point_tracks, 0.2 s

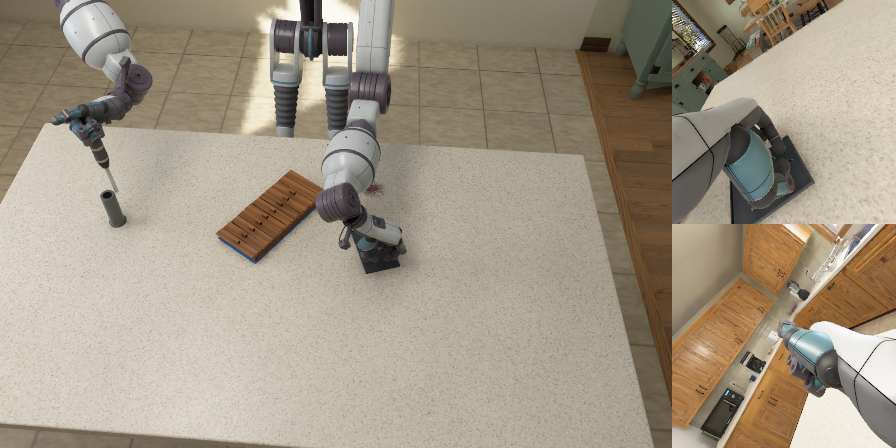R -565 -184 1465, 33 73 -60, -95 25 -21, 0, tips 71 123 96, 33 57 70, 7 45 70. L 119 93 1676, -2 63 78, -99 11 -11, 1, tips 24 -43 133, 27 -74 136, 9 -55 92. Base. Camera 1376, 1 -63 -77
0: (87.7, 111.5, 1.536)
1: (96.8, 142.9, 1.467)
2: (88.0, 144.8, 1.462)
3: (0.071, 0.123, 0.096)
4: (0.033, 0.057, 0.070)
5: (0.007, 0.045, 0.070)
10: (382.9, 230.0, 1.583)
11: (375.6, 258.3, 1.675)
12: (383.5, 257.4, 1.677)
13: (0.024, -0.043, 0.133)
14: (0.027, -0.074, 0.136)
15: (0.009, -0.055, 0.092)
base: (0.000, 0.000, 0.000)

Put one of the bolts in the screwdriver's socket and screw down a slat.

0: (87.9, 111.1, 1.535)
1: (97.1, 142.7, 1.467)
2: (88.3, 144.6, 1.462)
4: (0.033, 0.059, 0.069)
5: (0.008, 0.048, 0.068)
10: (383.7, 232.6, 1.587)
11: (376.3, 260.5, 1.680)
12: (384.3, 260.2, 1.681)
13: (0.024, -0.042, 0.133)
